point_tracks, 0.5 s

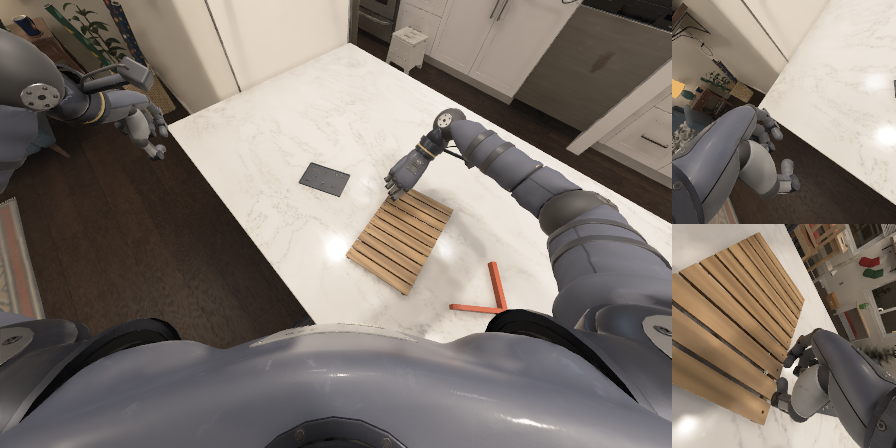R 182 -97 684, -21 31 93, -60 71 -37, 7, tips 18 32 106, 18 63 108, 6 44 74, -10 41 66, -21 39 60. L -341 -157 448, 0 47 89, 23 86 -45, 18, tips 17 -24 106, 17 -70 108, 6 -44 74, -10 -40 66, -22 -39 59. Base. Camera 597, 0 -47 -89
0: (416.1, 170.8, 0.573)
1: (396.7, 188.5, 0.689)
2: (392.4, 194.3, 0.679)
3: (0.018, 0.032, 0.106)
4: (0.018, 0.063, 0.108)
5: (0.006, 0.044, 0.074)
6: (-0.010, 0.041, 0.066)
7: (-0.021, 0.039, 0.060)
10: (111.2, 83.6, 0.342)
11: (163.3, 151.3, 0.439)
12: (165.4, 138.1, 0.457)
13: (0.017, -0.024, 0.106)
14: (0.017, -0.070, 0.108)
15: (0.006, -0.044, 0.074)
16: (-0.010, -0.040, 0.066)
17: (-0.022, -0.039, 0.059)
base: (0.000, 0.000, 0.000)

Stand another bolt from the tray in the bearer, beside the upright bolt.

0: (376.4, 158.0, 0.577)
1: (371.4, 182.2, 0.690)
2: (365.1, 184.3, 0.687)
3: (0.018, 0.033, 0.107)
4: (0.018, 0.061, 0.108)
5: (0.006, 0.043, 0.074)
7: (-0.021, 0.039, 0.059)
10: (110.9, 83.7, 0.342)
11: (163.2, 151.4, 0.439)
12: (165.3, 138.1, 0.457)
14: (0.017, -0.069, 0.108)
16: (-0.010, -0.040, 0.065)
17: (-0.021, -0.039, 0.059)
